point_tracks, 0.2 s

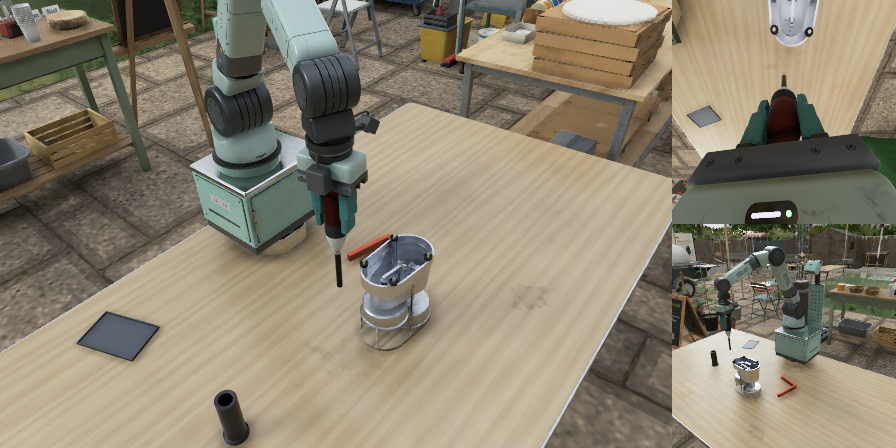R -1 -8 798, 5 78 62, 85 29 -44, 37. Camera 848, -5 -79 -62
0: (329.8, 152.8, 0.724)
1: (319.3, 213.2, 0.810)
2: (349.7, 223.3, 0.786)

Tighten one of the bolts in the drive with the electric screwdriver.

0: (358.2, 137.8, 0.746)
1: (347.6, 198.9, 0.831)
2: (372.6, 206.6, 0.810)
